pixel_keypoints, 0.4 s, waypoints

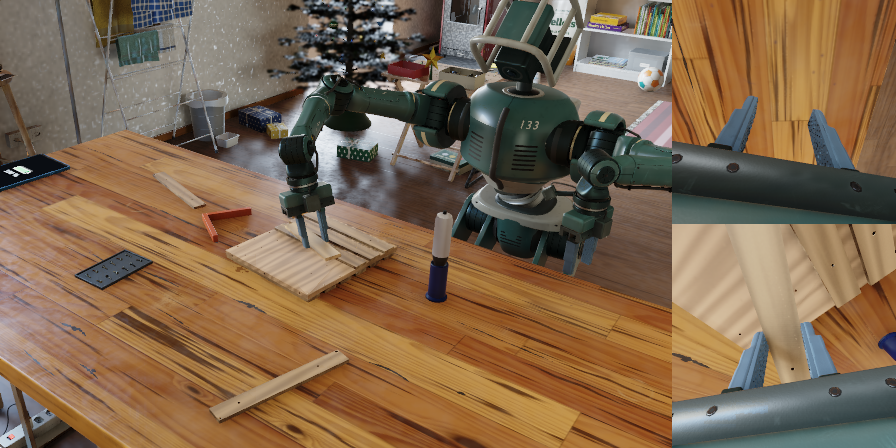R -47 35 1547, 19 93 31, 91 -28 29, 35. L 493 79 1402, -2 89 46, 77 -28 57, 54. Base. Camera 1592, 2 -89 -45

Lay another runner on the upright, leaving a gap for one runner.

R462466505460540517467535514 L750477500749548500729564500 B500500500
